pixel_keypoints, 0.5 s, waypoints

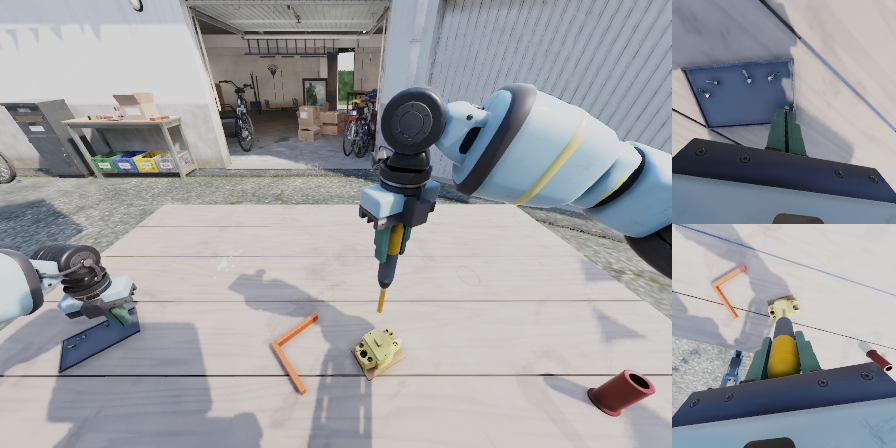R 94 45 387, 0 83 56, 88 -27 39, 31. L -540 244 568, -1 82 58, 91 -23 35, 2. Base. Camera 559, 0 -83 -56

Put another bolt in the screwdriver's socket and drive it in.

R503476421496575449507569420 L275610377319634438314634453 B500501500
